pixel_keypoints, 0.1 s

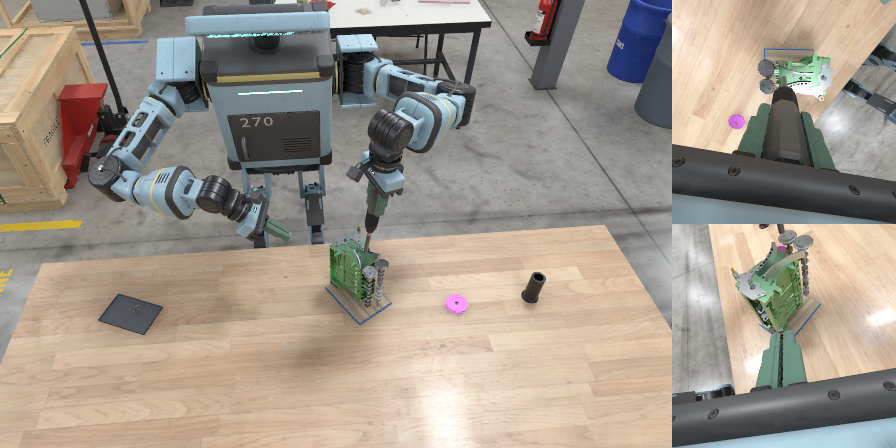R -130 27 1286, 79 47 39, -9 72 -69, 2. L 91 -43 1155, -9 69 72, -43 -68 60, 31. Base. Camera 1191, 0 -69 -72

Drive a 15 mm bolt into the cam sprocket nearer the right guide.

R410480498451510496449516500 L534404505518458496521467513 B500500500
